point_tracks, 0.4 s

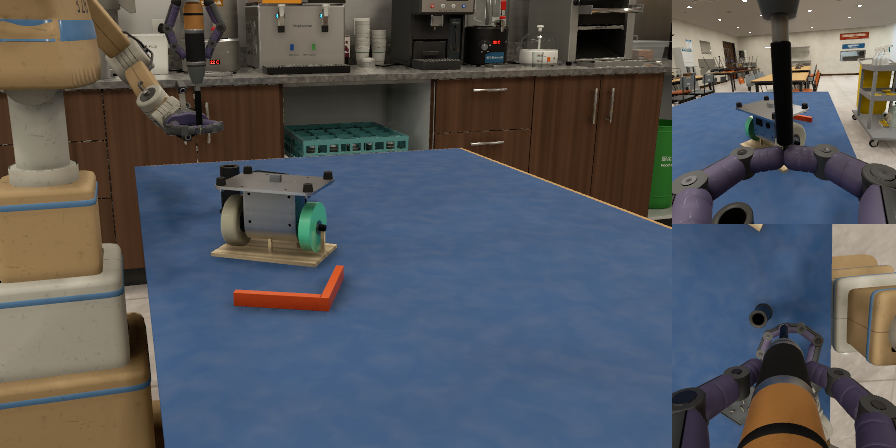R -266 -327 1375, 1 96 27, -99 5 -16, 30, tips 0 -24 146, 0 23 146. L -261 -181 1411, 44 25 -86, -90 13 -42, 0, tips 0 7 129, 0 -6 130. Base. Camera 1139, 0 -96 -27
0: (190.5, -16.7, 1.343)
1: (207.6, 49.8, 1.379)
2: (180.9, 50.2, 1.371)
3: (0.000, -0.024, 0.146)
4: (0.000, 0.023, 0.146)
10: (184.1, 121.8, 1.514)
11: (195.4, 130.0, 1.406)
12: (205.5, 129.3, 1.415)
13: (0.000, 0.007, 0.129)
14: (0.000, -0.006, 0.130)
base: (0.000, 0.000, 0.000)

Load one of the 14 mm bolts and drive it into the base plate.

0: (191.1, -17.4, 1.339)
1: (204.2, 49.5, 1.374)
2: (185.3, 49.7, 1.369)
3: (0.000, 0.002, 0.135)
4: (0.000, -0.012, 0.129)
10: (184.1, 121.6, 1.514)
11: (195.4, 129.8, 1.406)
12: (205.5, 129.1, 1.415)
13: (0.000, 0.003, 0.127)
14: (0.000, 0.002, 0.125)
